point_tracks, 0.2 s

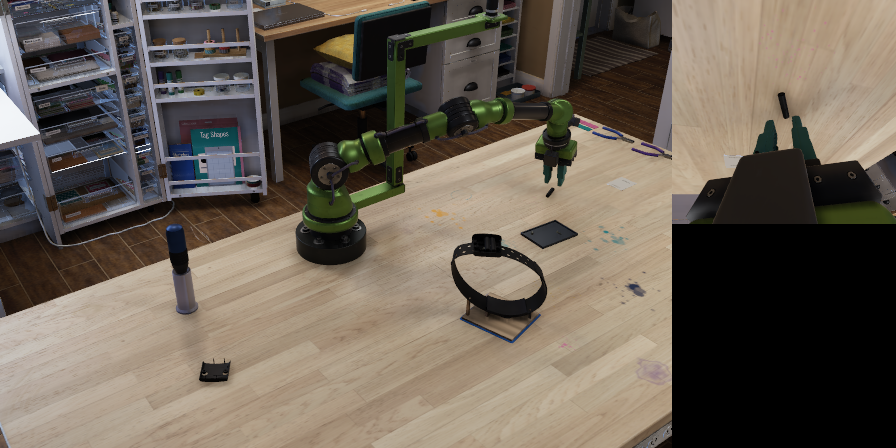R 579 -121 2021, 16 71 69, -85 -25 46, 24. Camera 1757, -3 -86 -52
0: (555.3, 142.0, 1.939)
1: (561.7, 179.3, 2.011)
2: (545.5, 175.5, 2.031)

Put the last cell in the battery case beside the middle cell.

0: (553.7, 144.2, 1.943)
1: (556.0, 180.4, 2.021)
2: (548.0, 178.5, 2.031)
